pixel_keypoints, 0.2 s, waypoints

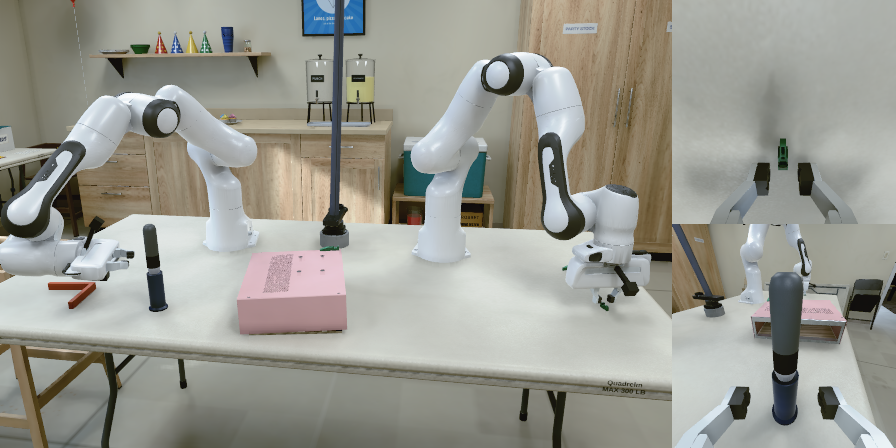R -526 89 1367, 98 2 18, 16 29 -94, 59. L 679 187 1376, 1 95 30, -100 3 -7, 24. Camera 617, -1 -96 -29

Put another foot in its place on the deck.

R240550500294543500288560500 L772549502757616502774615502
